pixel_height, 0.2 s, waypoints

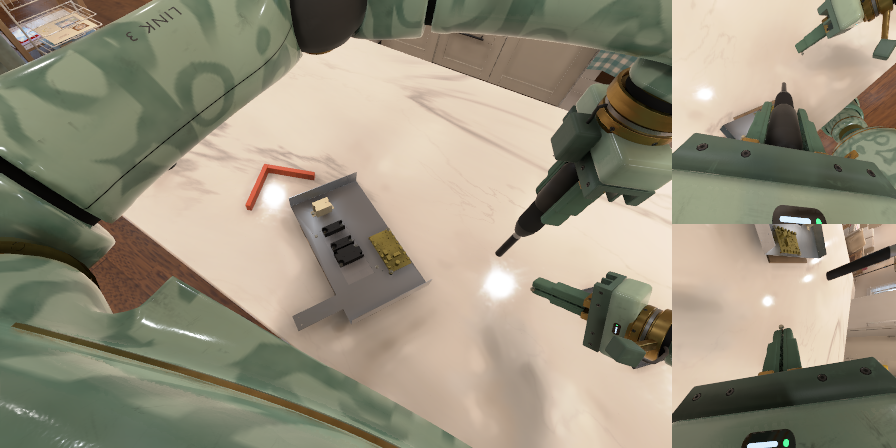R 343 492 183, -52 55 65, -17 -81 56, 2. L 263 304 223, -1 100 1, -19 1 -98, 34. Base. Head 28 58. Camera 600, 0 85 53, 100 0 0

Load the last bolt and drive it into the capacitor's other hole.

R526282110485525539498 L551200296499499500490 B500500500 E500500
